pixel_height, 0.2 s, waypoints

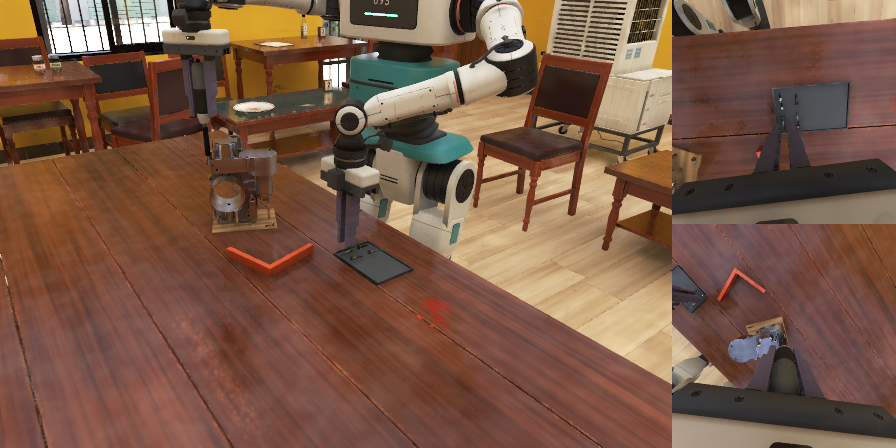R -287 277 1116, 0 100 -1, -98 0 21, 30. L 25 511 969, -2 100 -1, 63 1 -77, 13. Base. Camera 553, 0 44 90, 100 -1 0

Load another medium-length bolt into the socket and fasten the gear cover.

R203112271500500499470 L345238040499507500500 B500500500
